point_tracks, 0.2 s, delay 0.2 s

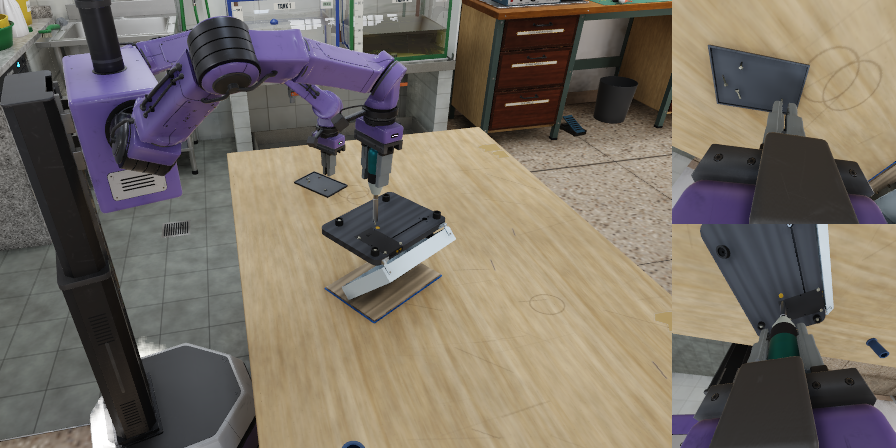R 82 -99 1108, -3 85 53, 58 44 -68, 36. L -22 -165 1642, 1 84 55, 75 35 -56, 7. Base. Camera 827, -1 -84 -55
0: (378.2, 120.7, 1.045)
1: (365.8, 170.4, 1.127)
2: (382.7, 180.6, 1.089)
10: (327.2, 133.4, 1.576)
11: (331.3, 170.8, 1.634)
12: (324.8, 168.2, 1.649)
base: (0.000, 0.000, 0.000)

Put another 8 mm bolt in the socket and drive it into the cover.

0: (377.8, 126.1, 1.052)
1: (370.7, 178.4, 1.122)
2: (376.9, 182.2, 1.108)
10: (327.0, 133.4, 1.576)
11: (331.4, 170.8, 1.634)
12: (324.5, 168.1, 1.650)
